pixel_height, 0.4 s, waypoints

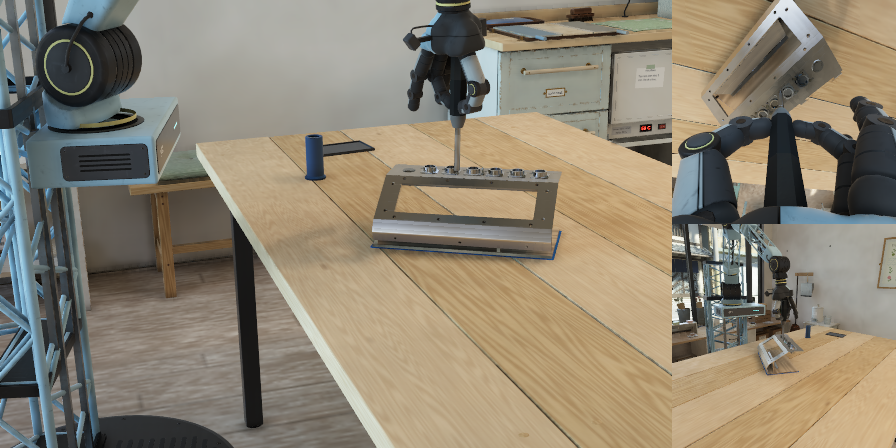R 204 350 1745, 5 99 9, -47 -6 88, 21, tips 0 -26 158, 30 95 177, 0 19 160, -30 95 176. Camera 579, -1 31 95, 100 3 0

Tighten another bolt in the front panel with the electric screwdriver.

R453101241500500499485t500512494i500500500m500479488r500500500
